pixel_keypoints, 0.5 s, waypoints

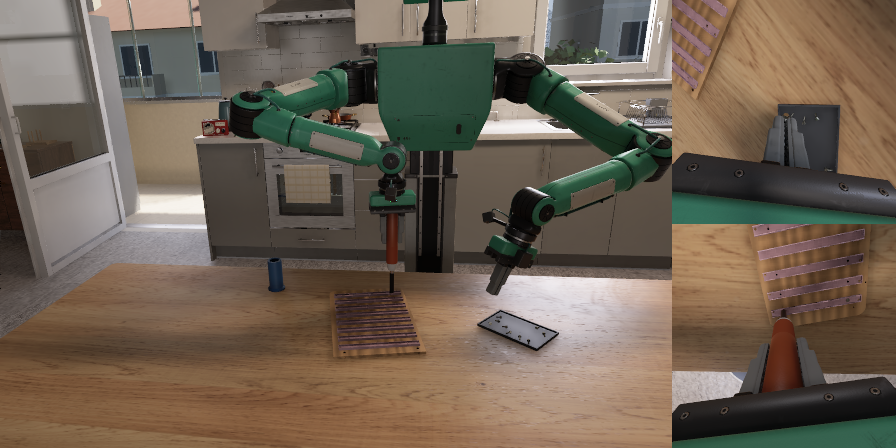R 142 36 1258, 3 94 33, -100 4 -3, 29. L 364 150 1140, -34 91 26, 84 17 51, 2. Base. Camera 606, -4 -95 -32

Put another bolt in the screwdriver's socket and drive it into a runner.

R555454501558521501551521501 L676537524639592514638592512 B500500500
